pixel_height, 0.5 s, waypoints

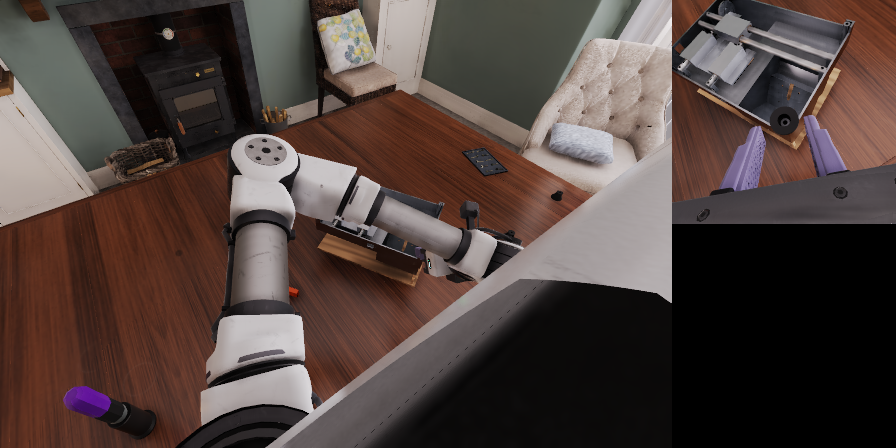R 202 529 401, -16 71 68, 97 -1 25, 40. Base. Head -35 48. Camera 703, 0 74 67, 100 0 0

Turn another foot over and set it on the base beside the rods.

R432243193 B500500500
